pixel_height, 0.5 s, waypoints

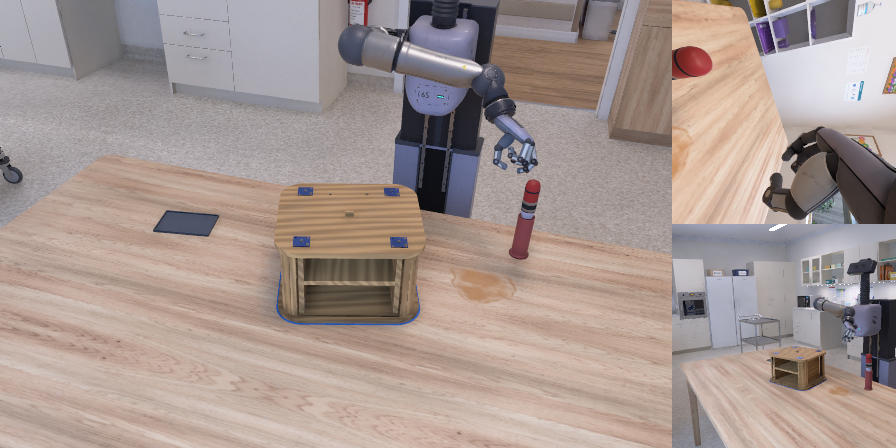R 369 623 1122, -25 84 -47, 84 -5 -54, 11, tips 14 23 91, 15 56 92, 5 37 62, -8 34 55. Base. Camera 912, 0 56 83, 100 -1 0

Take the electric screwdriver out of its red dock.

R536142296472413512501t500500500i499500500m500500500r500500500 B500501500
